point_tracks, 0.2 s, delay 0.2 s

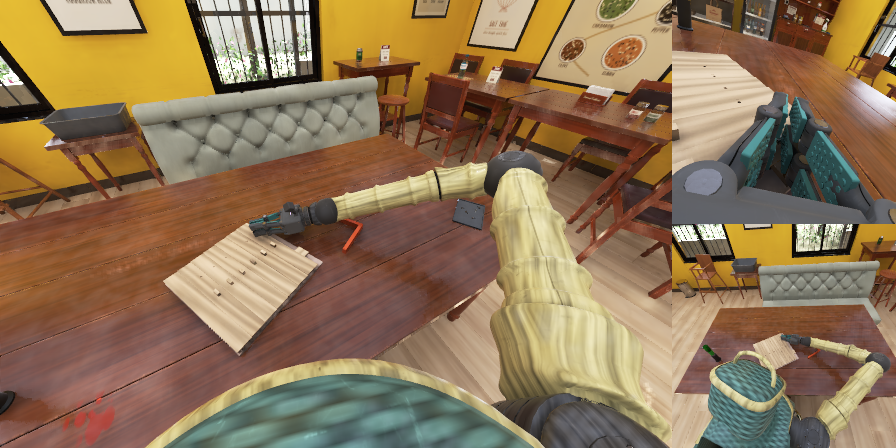R -251 12 715, -97 23 -1, -16 -68 72, 6. Base. Camera 549, 0 -72 -69
0: (293.1, 218.2, 0.716)
1: (256.1, 229.6, 0.706)
2: (256.8, 223.9, 0.725)
base: (0.000, 0.000, 0.000)

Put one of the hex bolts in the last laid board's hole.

0: (292.0, 219.1, 0.715)
1: (254.9, 230.2, 0.705)
2: (255.7, 224.8, 0.724)
